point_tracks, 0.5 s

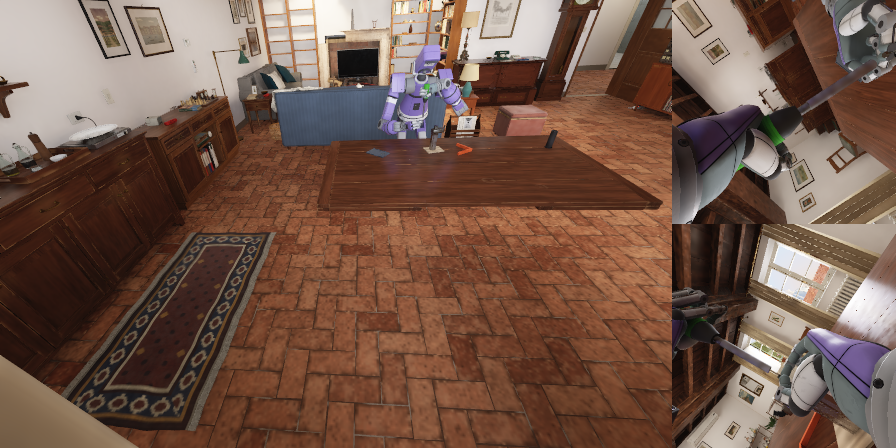R 620 -729 1986, 92 -10 -38, -29 48 -83, 0, tips 18 41 106, 20 53 107, 7 45 64, -10 43 57. L 582 -836 1838, -33 65 -69, 93 10 -35, 0, tips 14 -39 123, 17 -47 124, 6 -40 76, -10 -38 73. Base. Camera 1571, -5 -80 -59
0: (405.3, 124.1, 2.032)
1: (422.5, 120.0, 1.995)
2: (422.4, 120.5, 1.978)
3: (0.018, 0.041, 0.106)
4: (0.020, 0.053, 0.107)
5: (0.007, 0.045, 0.064)
6: (-0.010, 0.043, 0.057)
10: (425.6, 89.7, 1.921)
11: (425.3, 95.5, 1.835)
12: (422.1, 95.7, 1.842)
13: (0.014, -0.039, 0.123)
14: (0.017, -0.047, 0.124)
15: (0.006, -0.040, 0.076)
16: (-0.010, -0.038, 0.073)
base: (0.000, 0.000, 0.000)

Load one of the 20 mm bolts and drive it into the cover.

0: (405.3, 124.1, 2.032)
1: (422.5, 119.9, 1.995)
2: (422.4, 120.4, 1.978)
3: (0.019, 0.044, 0.105)
4: (0.020, 0.049, 0.105)
10: (426.1, 85.9, 1.907)
11: (425.8, 91.7, 1.821)
12: (422.6, 91.9, 1.828)
13: (0.022, -0.065, 0.111)
14: (0.022, -0.022, 0.110)
15: (0.006, -0.041, 0.072)
16: (-0.010, -0.041, 0.066)
